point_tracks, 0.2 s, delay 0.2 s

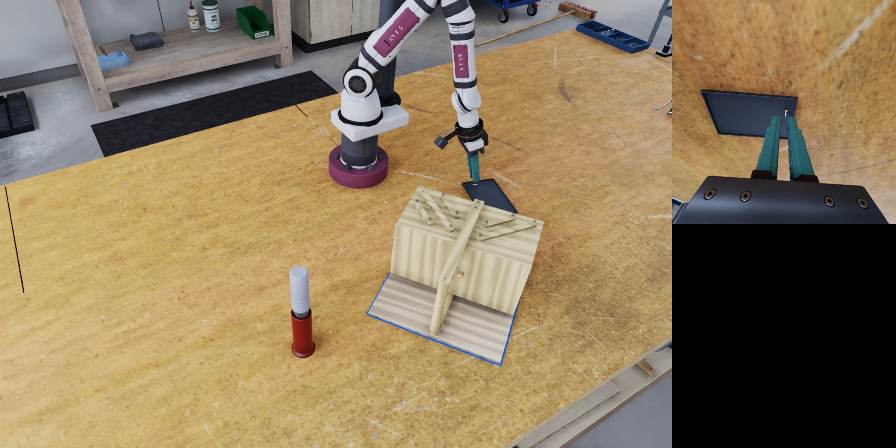R 379 -133 1406, 27 69 68, -19 -65 74, 10. Camera 880, 1 -74 -67
0: (469.8, 139.4, 1.324)
1: (475.8, 177.6, 1.395)
2: (471.5, 171.3, 1.417)

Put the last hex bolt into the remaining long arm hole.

0: (469.3, 142.3, 1.331)
1: (475.2, 179.7, 1.402)
2: (470.6, 173.3, 1.424)
